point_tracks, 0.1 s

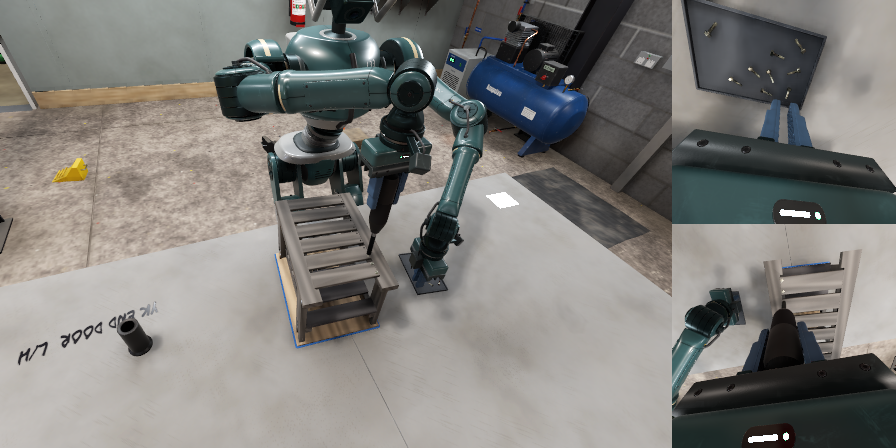R 88 -47 598, -11 72 69, -90 22 -37, 37. L 230 158 893, -9 72 69, 23 69 -69, 12. Base. Camera 735, 10 -72 -69
0: (397.4, 140.5, 0.516)
1: (394.7, 195.2, 0.609)
2: (369.0, 200.9, 0.588)
10: (430.2, 251.0, 0.811)
11: (419.8, 284.1, 0.882)
12: (415.1, 274.8, 0.904)
base: (0.000, 0.000, 0.000)

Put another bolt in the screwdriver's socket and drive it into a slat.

0: (396.4, 143.5, 0.520)
1: (386.0, 199.2, 0.606)
2: (376.8, 201.3, 0.599)
10: (430.1, 251.1, 0.811)
11: (419.7, 284.2, 0.882)
12: (415.1, 274.9, 0.905)
